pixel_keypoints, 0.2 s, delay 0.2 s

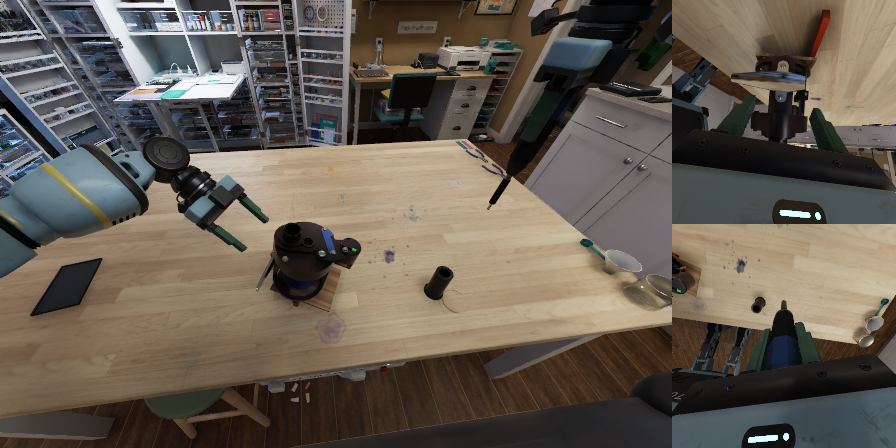R 340 -157 377, 0 71 70, 87 -35 35, 32. L -189 18 506, 64 66 39, 37 -71 59, 76. Base. Head -6 45. Camera 540, 0 -71 -71

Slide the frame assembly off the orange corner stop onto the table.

R759220496697360511704357483 L369478579425504565404549554 B500500500
